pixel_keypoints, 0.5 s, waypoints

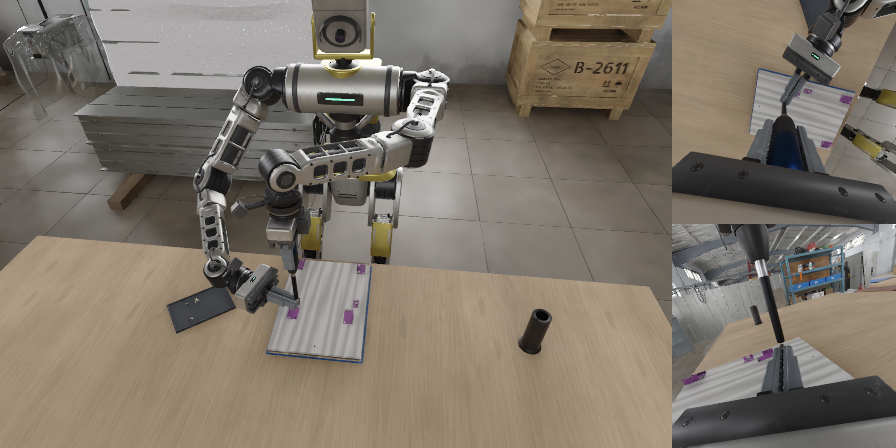R -97 178 978, 90 29 -32, -43 58 -69, 2. L -92 68 882, 3 77 63, 13 -63 76, 31. Base. Camera 1590, -3 -77 -63

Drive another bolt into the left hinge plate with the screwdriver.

R413589501460609504453622499 L447474495455539482453549508 B500500500
